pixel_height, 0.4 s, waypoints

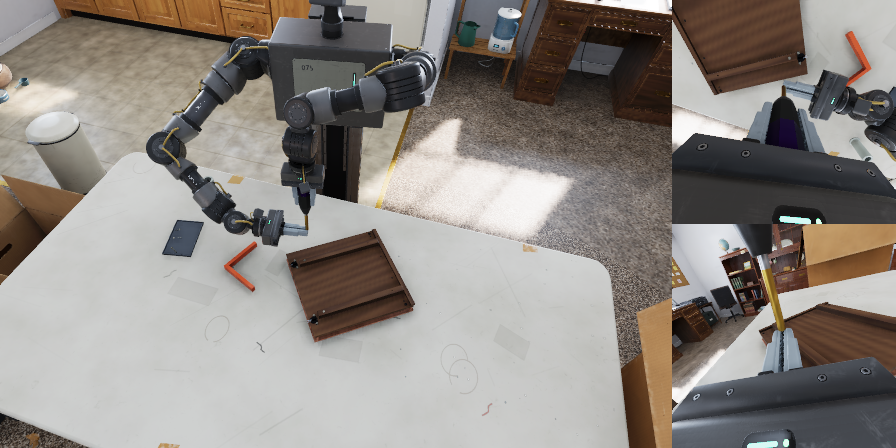R -88 1040 853, 99 4 -11, -11 0 -99, 3. L -79 898 849, 1 100 0, -99 1 11, 33. Base. Camera 1166, 1 76 65, 100 -1 0

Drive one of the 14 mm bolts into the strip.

R303230128500500499501 L304198272500500500467 B500500500
